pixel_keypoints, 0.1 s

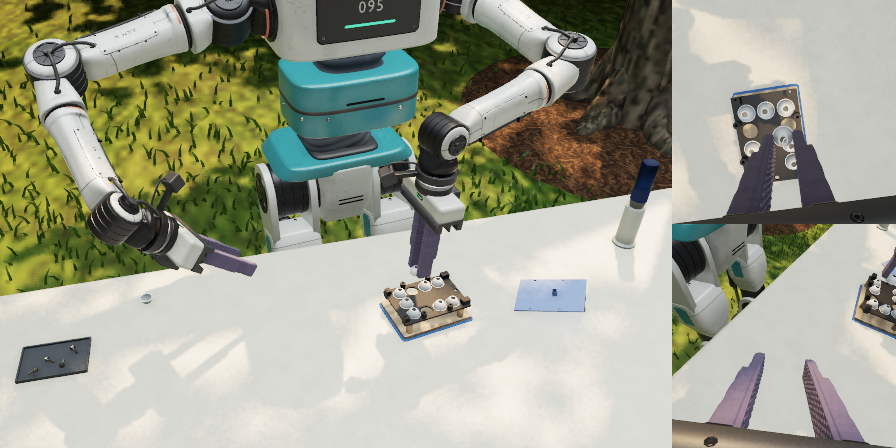R -170 66 1116, 59 29 75, 63 41 -66, 44. L 150 74 1122, -6 81 58, -38 -56 74, 21. Base. Camera 831, 0 -80 -60

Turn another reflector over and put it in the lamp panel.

R333518514369541516389566520 L584493513575563513584580517
